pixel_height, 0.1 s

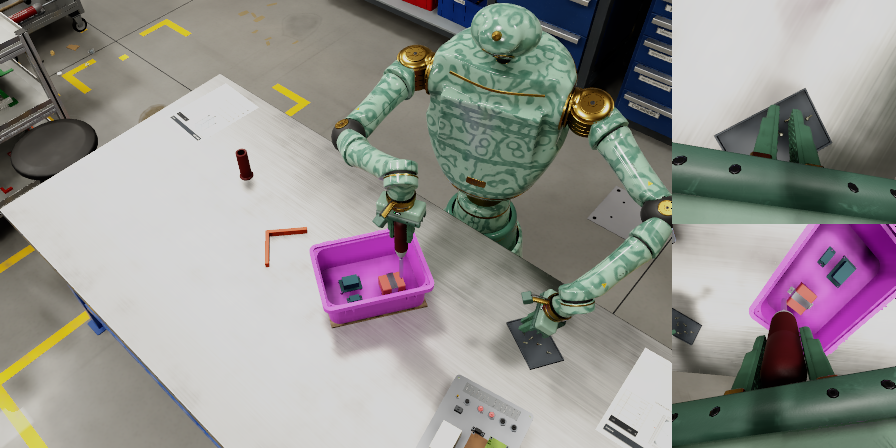R 93 1218 983, 3 100 -1, -90 3 43, 35. L 415 1448 850, -38 90 21, 42 -3 91, 12. Base. Camera 1521, -4 76 64, 100 6 0

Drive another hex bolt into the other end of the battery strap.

R397242271501495503487 L541333069485497469496 B500500500
